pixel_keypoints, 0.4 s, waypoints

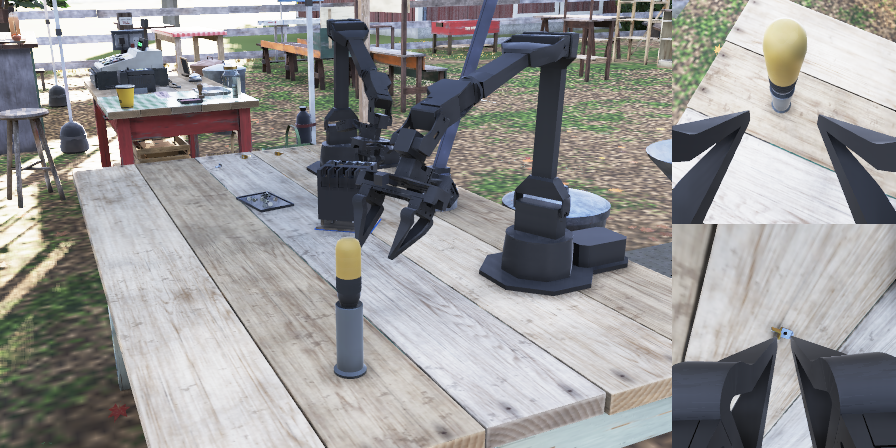R 79 -123 1859, -18 95 24, -56 10 -82, 12. L 61 32 1013, -37 93 -7, -69 -22 69, 62. Camera 525, -2 -95 -31

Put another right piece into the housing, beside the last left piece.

R547366511532431503532431504 L571418500521522500562543500
